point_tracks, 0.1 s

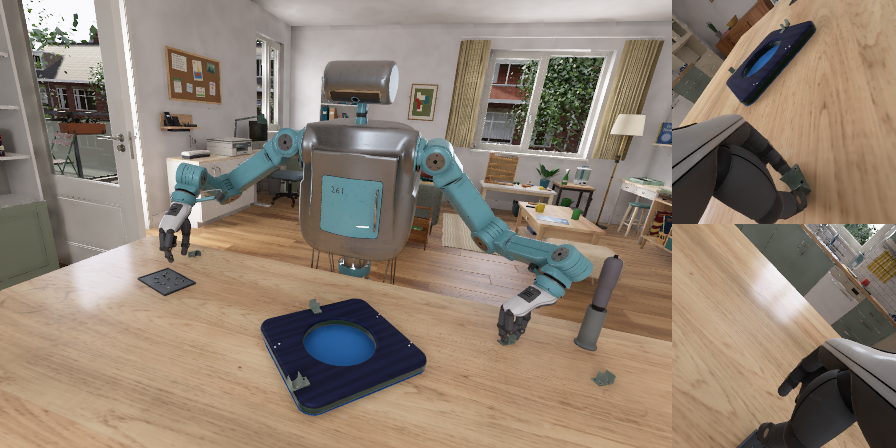R -427 82 885, -6 95 30, -23 28 -93, 21, tips 15 21 124, 15 72 125, 6 43 74. L 427 274 806, -6 95 31, 95 -4 31, 9, tips 15 -29 124, 15 -62 125, 7 -45 63. Base. Camera 497, 7 -95 -30
0: (172.5, 210.4, 0.849)
1: (181.6, 250.6, 0.905)
2: (171.1, 256.3, 0.866)
3: (0.015, 0.021, 0.124)
4: (0.015, 0.072, 0.125)
5: (0.006, 0.043, 0.074)
10: (520.7, 291.7, 0.769)
11: (513.8, 334.1, 0.811)
12: (504.4, 335.8, 0.802)
13: (0.015, -0.029, 0.124)
14: (0.015, -0.062, 0.125)
15: (0.007, -0.045, 0.063)
base: (0.000, 0.000, 0.000)

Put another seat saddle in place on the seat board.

4: (0.015, 0.071, 0.125)
5: (0.006, 0.044, 0.074)
10: (521.2, 289.7, 0.768)
11: (512.8, 332.6, 0.808)
12: (506.4, 333.8, 0.802)
13: (0.016, -0.036, 0.123)
14: (0.016, -0.055, 0.123)
